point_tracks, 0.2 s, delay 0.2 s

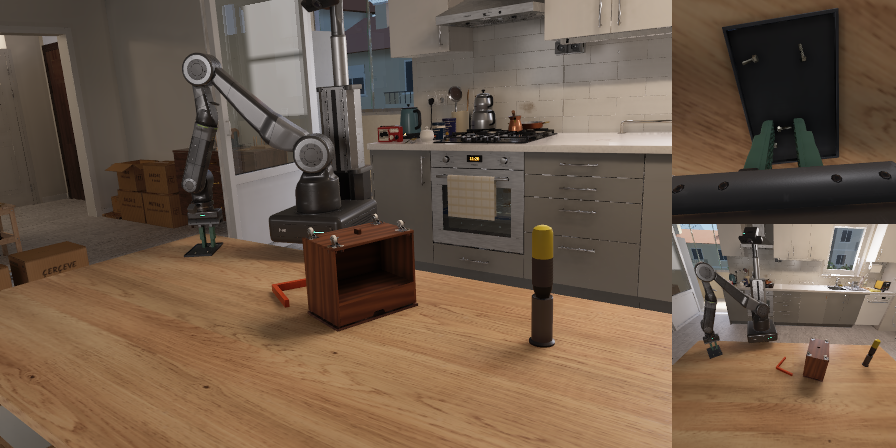R -443 69 1970, 8 97 23, -99 5 13, 21. Base. Camera 503, -7 -97 -23
0: (203.3, 209.1, 1.943)
1: (213.5, 242.4, 1.968)
2: (202.3, 242.9, 1.973)
base: (0.000, 0.000, 0.000)

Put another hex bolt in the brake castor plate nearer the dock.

0: (201.1, 204.7, 1.944)
1: (212.5, 237.8, 1.969)
2: (201.2, 238.9, 1.973)
